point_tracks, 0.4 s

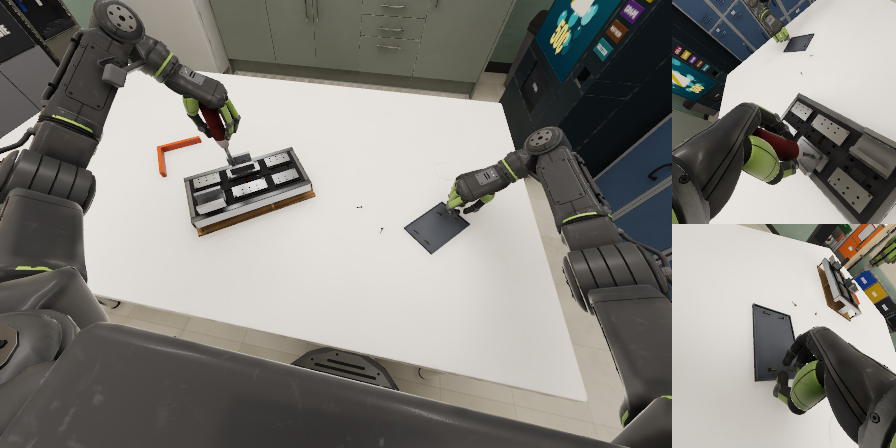R 323 -28 666, -6 56 83, -99 7 -11, 1, tips 18 35 106, 18 59 108, 6 44 74, -10 40 66, -21 39 60. L -267 -211 588, -2 55 84, -100 3 -4, 26, tips 15 -22 124, 24 -62 125, 6 -63 125, -10 -43 56, -22 -42 51. Base. Head 12 56. Camera 557, 0 -56 -83
0: (483.0, 180.1, 0.567)
1: (462.2, 212.0, 0.667)
2: (454.5, 212.5, 0.665)
3: (0.018, 0.035, 0.106)
4: (0.018, 0.059, 0.108)
5: (0.006, 0.044, 0.074)
6: (-0.010, 0.040, 0.066)
7: (-0.021, 0.039, 0.060)
10: (196.8, 78.2, 0.487)
11: (209.2, 131.5, 0.587)
12: (229.6, 131.3, 0.589)
13: (0.015, -0.022, 0.124)
14: (0.024, -0.062, 0.125)
15: (0.006, -0.063, 0.125)
16: (-0.010, -0.043, 0.056)
17: (-0.022, -0.042, 0.051)
base: (0.000, 0.000, 0.000)
head: (0.207, 0.971)

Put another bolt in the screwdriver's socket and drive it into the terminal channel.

3: (0.018, 0.036, 0.106)
6: (-0.010, 0.040, 0.067)
10: (198.6, 81.3, 0.492)
11: (213.9, 133.6, 0.592)
12: (227.3, 133.5, 0.593)
13: (0.017, -0.049, 0.116)
14: (0.021, -0.047, 0.119)
15: (0.006, -0.052, 0.121)
17: (-0.021, -0.042, 0.051)
